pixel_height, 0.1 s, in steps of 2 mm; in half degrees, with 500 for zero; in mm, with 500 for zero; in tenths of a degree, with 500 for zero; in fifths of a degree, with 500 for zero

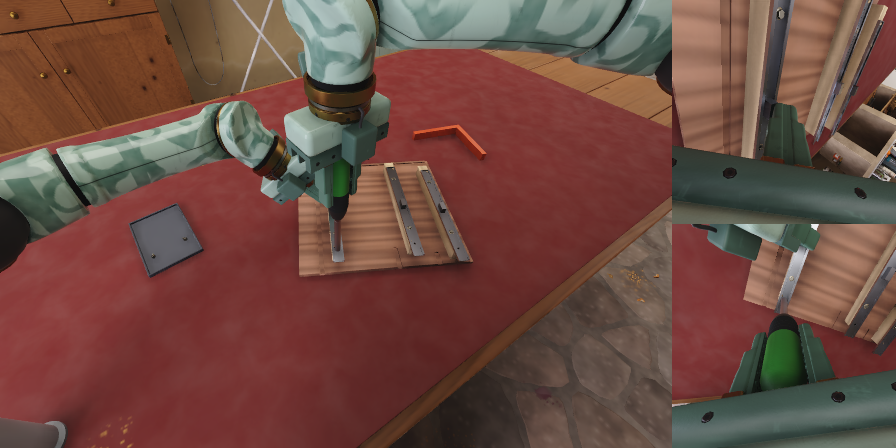R 3 273 287, 0 100 1, 79 0 61, 30. L -6 387 380, 70 72 2, 72 -70 2, 0. Base. Head -8 50. Camera 1205, 0 77 64, 100 0 0

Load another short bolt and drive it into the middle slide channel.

R337192464500500500490 L332201407500500501500 B500500500 E501500
